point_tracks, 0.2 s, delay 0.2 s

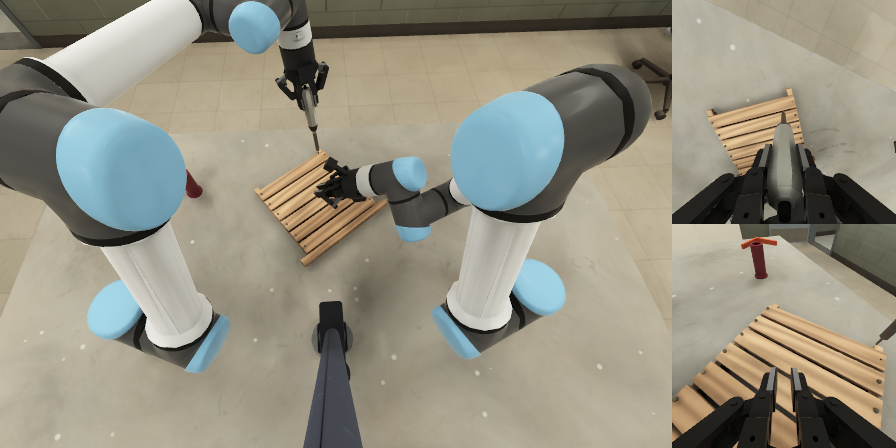R -35 -95 883, -72 6 69, 33 -84 42, 15. L -74 -321 816, 10 52 85, 91 -40 14, 27. Camera 844, 0 -45 -89
0: (355.3, 182.8, 0.801)
1: (320.1, 194.0, 0.876)
2: (324.5, 184.0, 0.891)
10: (296.9, 52.6, 0.714)
11: (314.7, 95.0, 0.819)
12: (298.1, 101.3, 0.813)

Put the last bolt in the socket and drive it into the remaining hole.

0: (355.3, 182.7, 0.801)
1: (320.0, 194.0, 0.876)
2: (324.4, 183.9, 0.891)
10: (317.1, 56.8, 0.731)
11: (326.0, 96.3, 0.842)
12: (313.3, 100.6, 0.835)
